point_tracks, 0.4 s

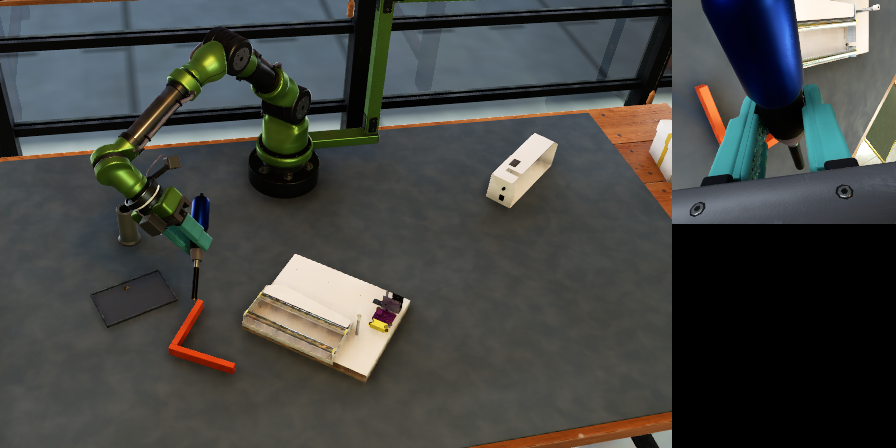R -258 37 1497, 59 64 49, 76 -23 -61, 30. Camera 1243, 7 -73 -68
0: (150.7, 200.9, 1.438)
1: (187.8, 245.7, 1.512)
2: (205.1, 239.9, 1.482)

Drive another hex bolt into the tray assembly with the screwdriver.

0: (164.2, 203.0, 1.442)
1: (211.4, 240.7, 1.510)
2: (219.4, 241.6, 1.475)
